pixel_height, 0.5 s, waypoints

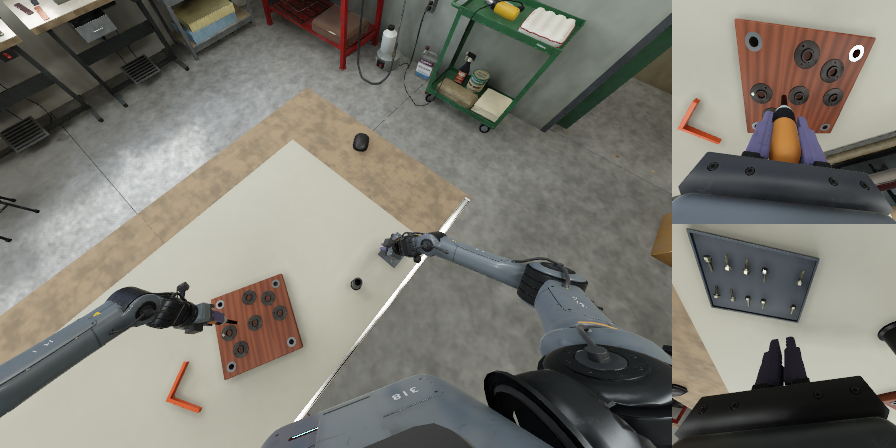R 211 945 259, -25 94 23, -38 13 -92, 9. L -406 817 -26, 17 98 -13, 95 -13 28, 31. Base. Camera 1022, 0 93 36, 100 0 0

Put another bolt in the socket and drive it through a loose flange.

R389243042481550498501 L204323181498500499469
